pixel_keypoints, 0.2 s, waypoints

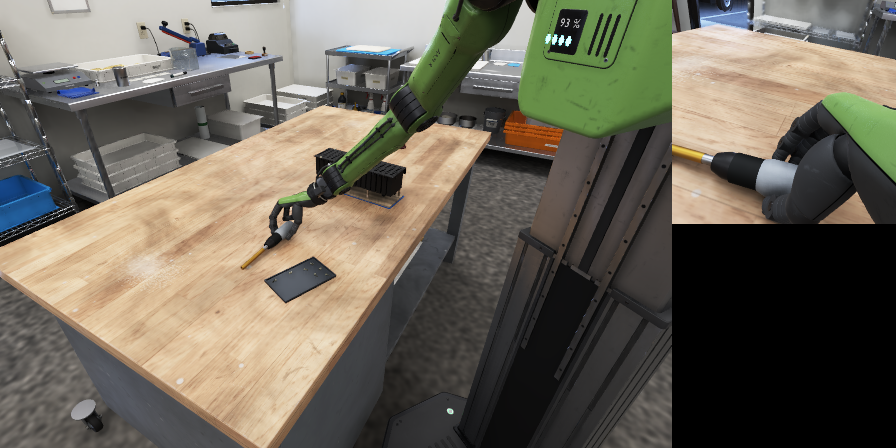R -153 23 1052, -32 93 19, -86 -37 35, 29, tips 15 24 124, 24 69 125, 6 67 125, -10 43 55. Base. Camera 606, 0 -84 -54

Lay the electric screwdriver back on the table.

R458451500454517498437505501t500497500i500503500m500503500r500500500 B500500500
